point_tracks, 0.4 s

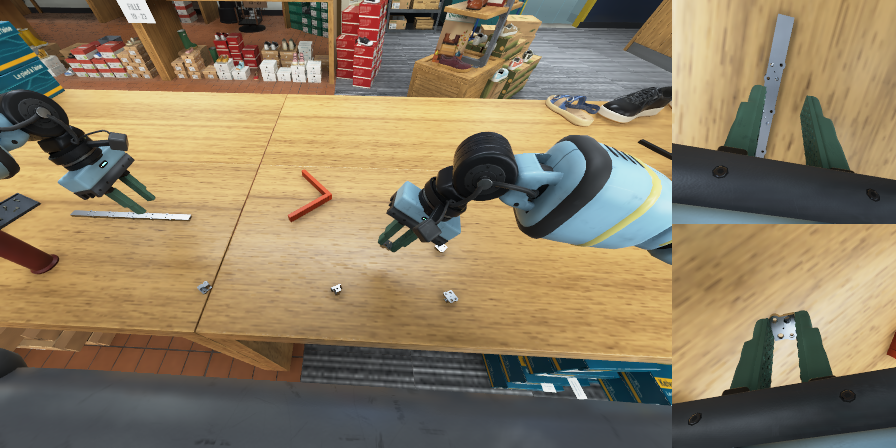R 107 35 456, -41 54 74, -85 -51 -11, 19. L -445 -50 529, 25 59 77, -5 80 -60, 30. Base. Camera 1223, 0 -60 -80
0: (432.8, 204.9, 0.368)
1: (397.1, 245.7, 0.459)
2: (380.7, 235.7, 0.454)
10: (85.9, 159.8, 0.437)
11: (135.8, 209.9, 0.514)
12: (147.9, 193.7, 0.545)
base: (0.000, 0.000, 0.000)

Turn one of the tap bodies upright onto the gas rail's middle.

0: (446.5, 200.7, 0.360)
1: (386.8, 234.8, 0.432)
2: (381.2, 225.8, 0.432)
10: (107.6, 162.1, 0.416)
11: (167.3, 210.8, 0.480)
12: (178.8, 192.9, 0.512)
